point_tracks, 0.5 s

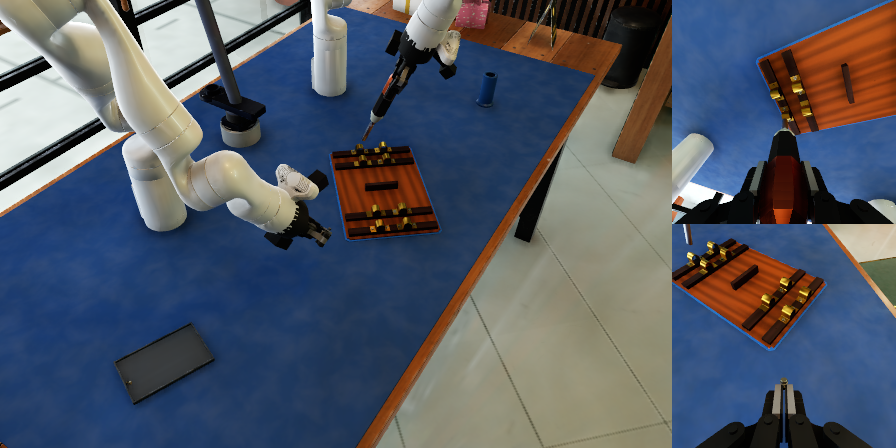R -30 16 1065, 47 25 85, 68 51 -53, 2. L 126 -302 1220, -32 49 81, -26 78 -57, 30. Camera 1617, 0 -72 -70
0: (284.8, 214.7, 0.964)
1: (315.4, 228.5, 1.071)
2: (323.0, 234.3, 1.059)
10: (416.7, 43.8, 1.123)
11: (390.2, 92.3, 1.206)
12: (394.9, 77.6, 1.235)

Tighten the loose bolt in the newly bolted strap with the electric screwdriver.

0: (284.8, 214.5, 0.964)
1: (315.7, 228.6, 1.070)
2: (322.6, 234.0, 1.060)
10: (367.4, 38.6, 1.121)
11: (360.4, 86.7, 1.216)
12: (362.4, 80.5, 1.227)
